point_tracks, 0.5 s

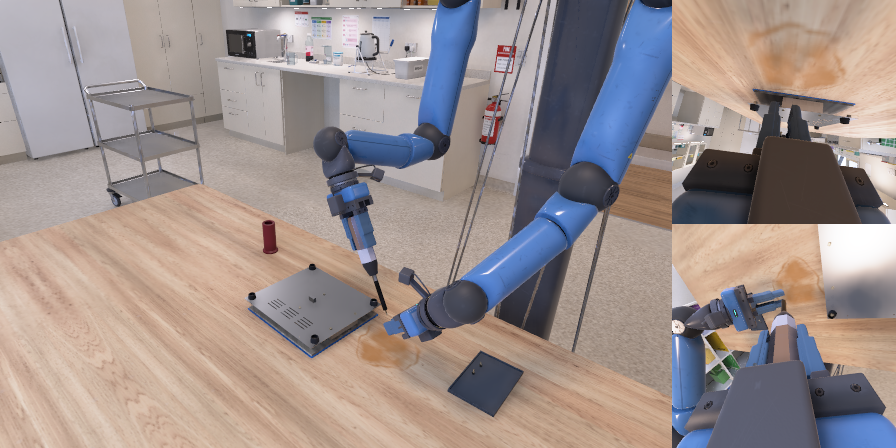R 59 40 979, 31 95 3, -54 15 83, 33. L 126 220 977, -46 37 81, -78 28 -56, 14. Base. Camera 694, 0 -90 -44
0: (344.8, 188.8, 0.975)
1: (369.4, 240.2, 0.957)
2: (355.0, 243.0, 1.001)
10: (427.7, 313.2, 0.880)
11: (387.6, 327.9, 0.968)
12: (398.7, 321.6, 0.987)
base: (0.000, 0.000, 0.000)

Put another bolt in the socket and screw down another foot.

0: (336.7, 191.8, 0.943)
1: (356.5, 246.9, 0.941)
2: (344.3, 246.7, 0.976)
10: (426.5, 313.1, 0.880)
11: (386.3, 327.1, 0.968)
12: (397.8, 321.6, 0.987)
